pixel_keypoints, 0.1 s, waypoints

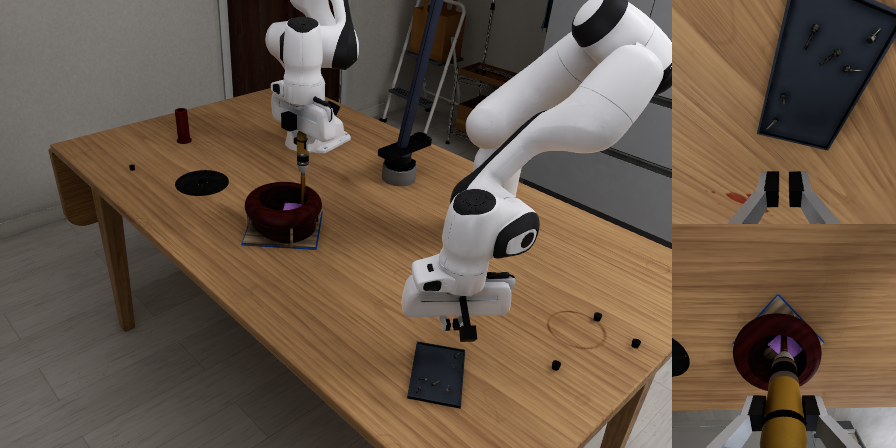R -80 -198 1498, -3 86 51, 66 40 -64, 29. L 223 192 1192, -3 82 57, -100 1 -6, 8. Camera 859, 3 -85 -53

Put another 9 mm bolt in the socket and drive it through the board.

R465305499462375494468378507 L623576500606647500623647500
